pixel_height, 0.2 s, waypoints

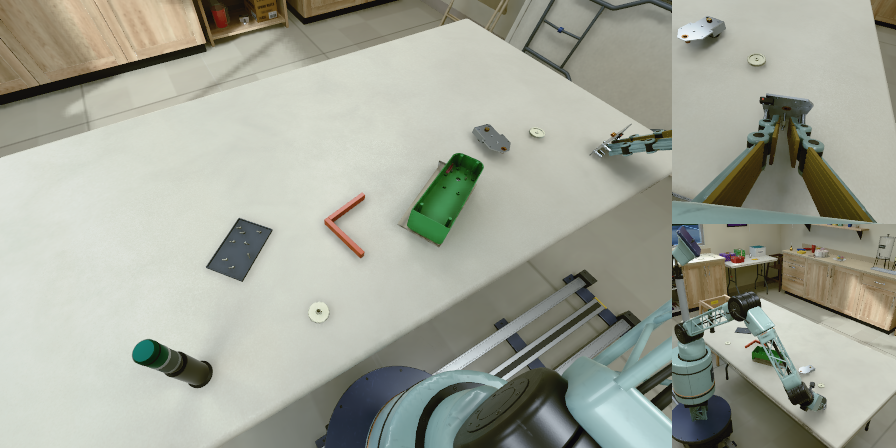R 803 620 670, -42 73 53, 78 -1 62, 15. Base. Head 2 57. Camera 664, 0 84 55, 100 0 0

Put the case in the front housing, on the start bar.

R620146043500500500485
